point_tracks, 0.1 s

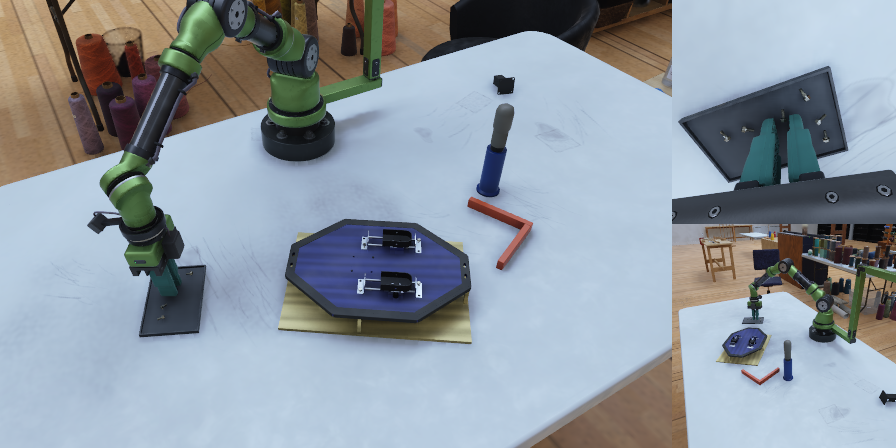R -286 104 989, 10 73 67, 8 -68 73, 13. Camera 768, -1 -73 -68
0: (146.7, 233.2, 0.908)
1: (166.0, 290.8, 0.976)
2: (171.6, 276.1, 1.001)

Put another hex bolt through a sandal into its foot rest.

0: (147.4, 233.1, 0.911)
1: (166.5, 290.6, 0.979)
2: (172.1, 276.1, 1.004)
